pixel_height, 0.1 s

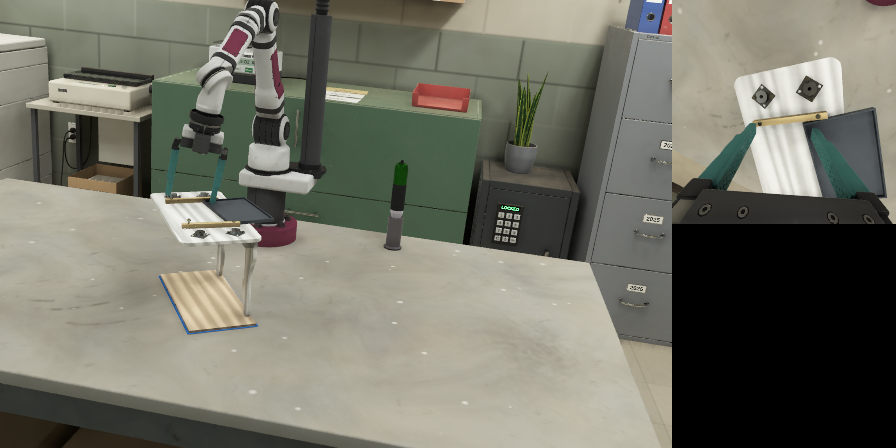R -261 455 1468, -16 99 -2, 98 16 14, 80. Camera 669, 3 32 95, 100 -9 0

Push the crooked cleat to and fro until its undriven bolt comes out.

R190193214500500500500
